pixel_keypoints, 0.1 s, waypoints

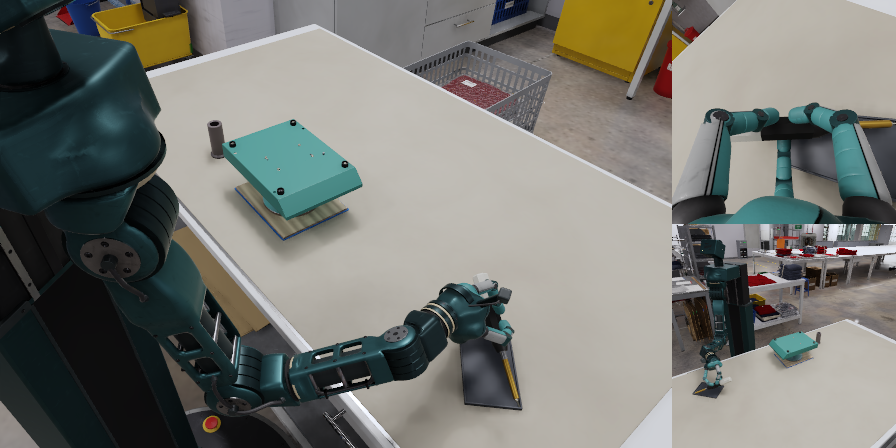R 291 170 923, 76 20 62, -21 98 -5, 24, tips 0 -15 145, 13 8 146, -26 15 151. Base. Camera 813, 1 -74 -67

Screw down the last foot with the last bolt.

R625622492661622502657646501t500511494i480489486m536480477 B500500500
